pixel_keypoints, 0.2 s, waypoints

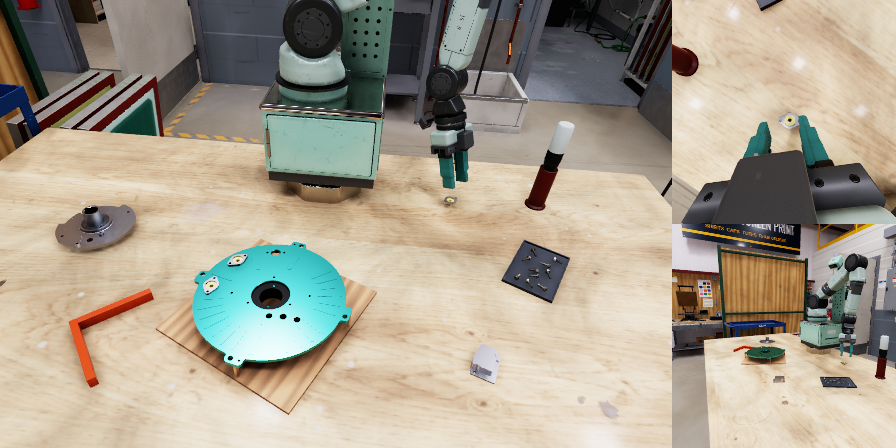R 280 -104 1002, 18 91 37, -76 37 -54, 40. Camera 600, 3 -78 -62

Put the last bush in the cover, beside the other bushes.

R617361486622428503612443496
